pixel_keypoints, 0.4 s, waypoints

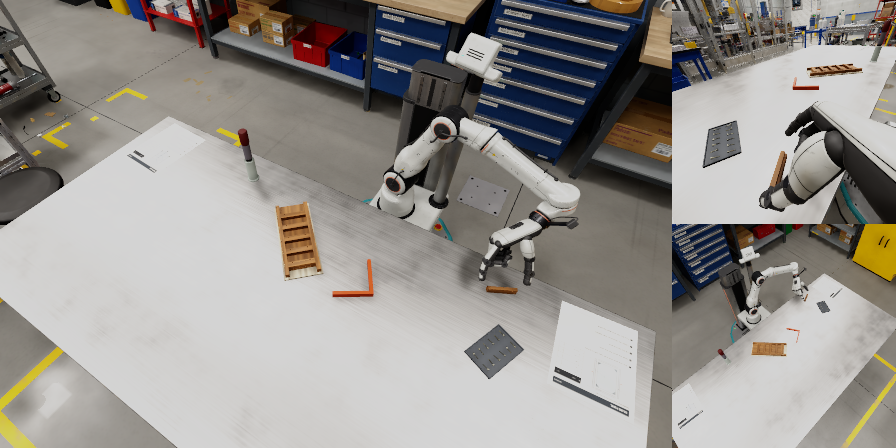R 530 168 1172, -7 97 21, -99 -9 7, 80, tips 21 -3 177, 22 135 178, 9 62 106, -14 57 94, -30 55 84. Base. Camera 1847, 0 -63 -78

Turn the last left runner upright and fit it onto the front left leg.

R674526505682582505653580504t501501500i500500500m500500499r500500500l500500500 B500500500
